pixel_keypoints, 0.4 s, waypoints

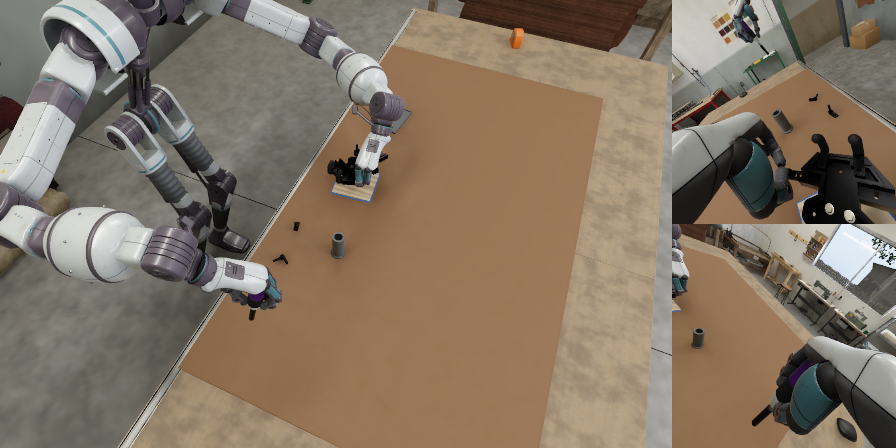R -184 167 1046, 1 59 81, 100 -1 0, 25, tips 22 37 152, 33 82 154, 9 83 153. L 90 -141 1546, -6 63 78, 28 -74 61, 0, tips 25 -48 133, 27 -71 135, 9 -56 79. Base. Camera 2033, 0 -59 -80

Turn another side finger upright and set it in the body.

R408569499410610499423609499t502522493i498490497m499487495 L528393502525430502522436503t501497499i501503499m500499500 B500500500
